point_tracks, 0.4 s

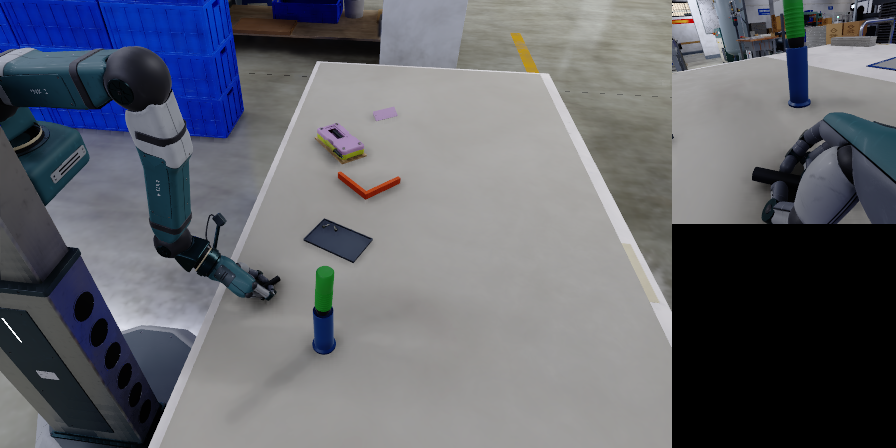R -148 142 1032, 61 27 74, 52 56 -64, 5, tips 17 32 106, 19 59 108, 6 45 62. Base. Camera 1551, 0 -75 -66
0: (228.2, 275.8, 0.943)
1: (267.5, 282.0, 1.040)
2: (272.2, 289.2, 1.024)
3: (0.017, 0.032, 0.106)
4: (0.019, 0.059, 0.108)
5: (0.006, 0.045, 0.062)
base: (0.000, 0.000, 0.000)

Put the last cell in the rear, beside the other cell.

0: (228.5, 276.7, 0.946)
1: (266.8, 281.3, 1.046)
2: (273.2, 291.0, 1.024)
3: (0.017, 0.026, 0.106)
4: (0.018, 0.067, 0.108)
5: (0.006, 0.042, 0.073)
